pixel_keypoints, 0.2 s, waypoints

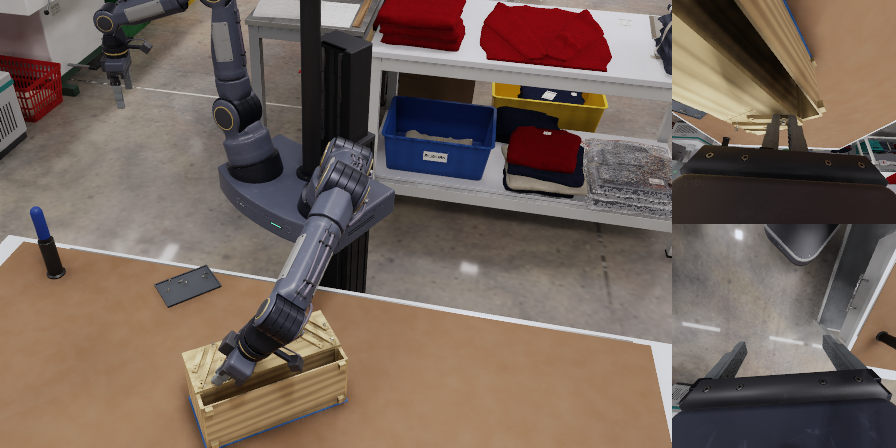R -608 -373 1878, -2 79 62, 7 62 -79, 110. L -226 295 1272, -57 57 58, -23 57 -79, 11. Base. Camera 1186, 2 -79 -62

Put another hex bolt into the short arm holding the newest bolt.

R282247500294290502285323498 L415681500381733500387715500 B500500500
